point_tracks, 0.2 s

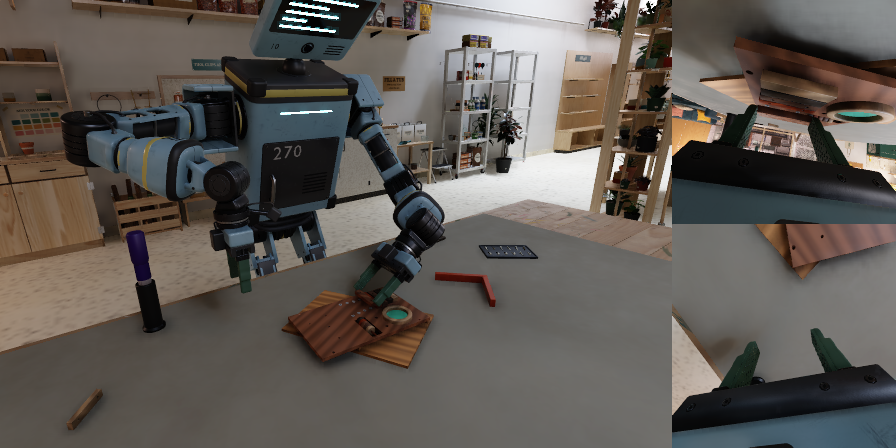R -201 115 790, 4 95 32, 50 26 -83, 70. L 76 158 868, -66 73 -17, 49 26 -83, 69. Base. Camera 472, -3 -95 -31
0: (232.1, 223.7, 0.752)
1: (233.3, 270.0, 0.827)
2: (245.5, 286.4, 0.752)
10: (400.8, 253.0, 0.889)
11: (379.2, 299.8, 0.831)
12: (357.3, 284.1, 0.905)
base: (0.000, 0.000, 0.000)

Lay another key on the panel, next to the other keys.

0: (232.1, 223.6, 0.752)
1: (233.3, 270.0, 0.827)
2: (245.5, 286.4, 0.752)
10: (400.4, 254.5, 0.891)
11: (377.4, 300.3, 0.838)
12: (358.2, 286.3, 0.903)
